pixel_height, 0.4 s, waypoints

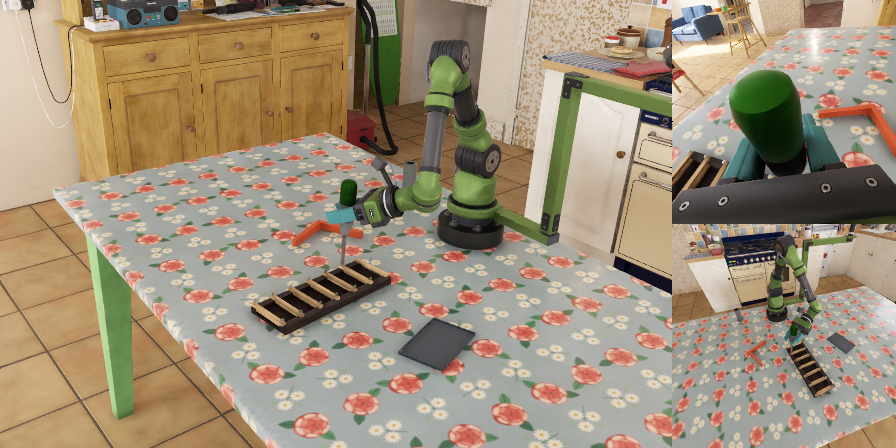R 15 659 1430, -84 38 38, 41 -1 91, 42. Camera 814, 1 43 90, 100 -2 0

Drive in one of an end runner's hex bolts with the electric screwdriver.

R337213151500500499490
